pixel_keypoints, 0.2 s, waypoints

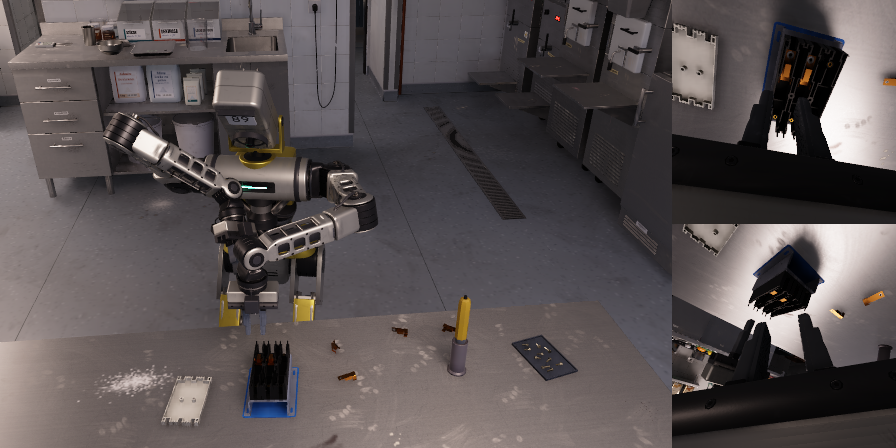R -237 115 1603, 21 96 -20, 56 5 83, 29. L -186 244 1468, -1 87 50, 100 0 2, 23. Base. Camera 1864, 0 -87 -49

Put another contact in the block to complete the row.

R404499499408566500420566500 L430592500440654500424654500 B500500557
